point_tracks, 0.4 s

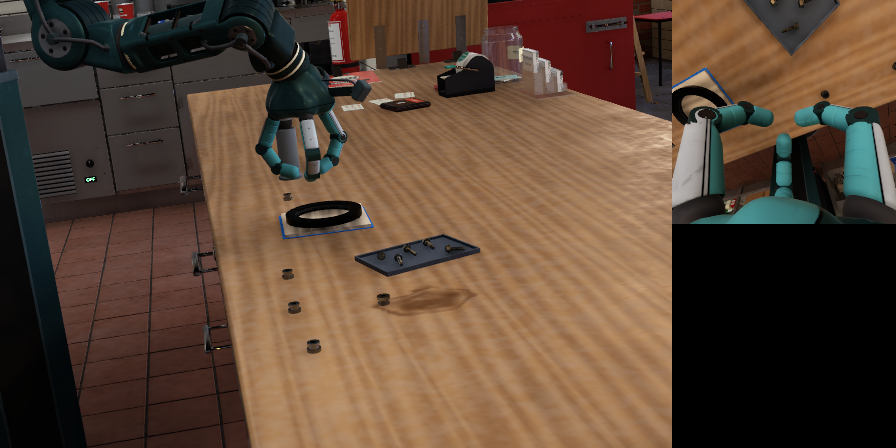R -38 -65 1436, 11 96 27, -75 26 -61, 28, tips 0 -22 136, 19 11 137, -19 11 137. Base. Camera 1194, -11 -96 -27
0: (297.7, 92.8, 1.403)
1: (320.5, 173.3, 1.451)
2: (294.7, 181.2, 1.422)
3: (0.000, -0.022, 0.136)
4: (0.019, 0.011, 0.137)
5: (-0.019, 0.011, 0.137)
base: (0.000, 0.000, 0.000)

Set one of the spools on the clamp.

0: (291.8, 96.6, 1.376)
1: (316.1, 178.7, 1.422)
2: (288.0, 186.5, 1.395)
3: (0.000, -0.022, 0.137)
4: (0.019, 0.010, 0.137)
5: (-0.019, 0.010, 0.137)
base: (0.005, 0.000, 0.087)
